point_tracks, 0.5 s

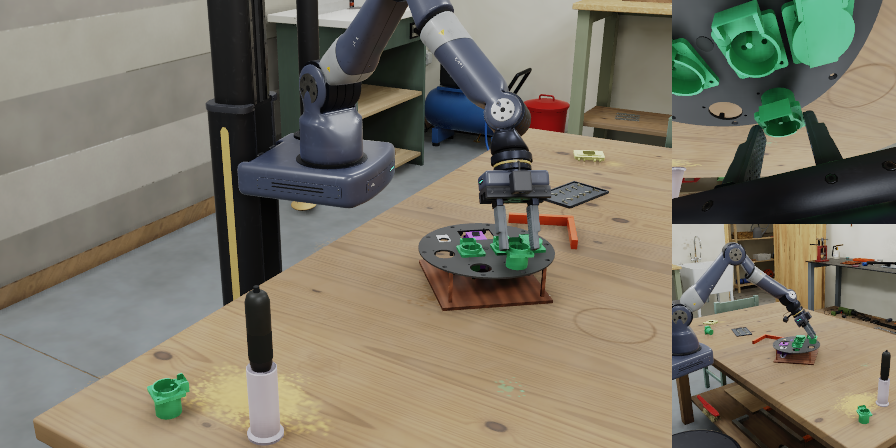R 305 32 1360, 4 98 -21, 99 -2 12, 42. Base. Camera 652, -2 -93 -38
0: (511.8, 172.7, 1.385)
1: (500.1, 242.4, 1.356)
2: (535.8, 241.7, 1.363)
base: (0.000, 0.000, 0.000)

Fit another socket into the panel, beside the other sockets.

0: (507.2, 179.4, 1.389)
1: (501.2, 249.5, 1.362)
2: (531.4, 247.4, 1.367)
